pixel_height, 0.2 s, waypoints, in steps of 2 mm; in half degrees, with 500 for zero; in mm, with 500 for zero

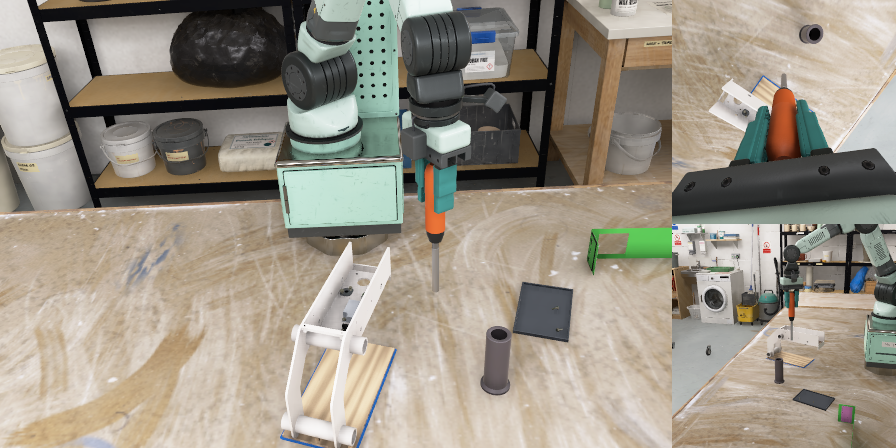R 107 476 802, 1 100 0, 48 0 -88, 30. Camera 1579, -4 54 84, 100 8 0

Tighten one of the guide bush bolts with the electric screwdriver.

R404181561500500500470
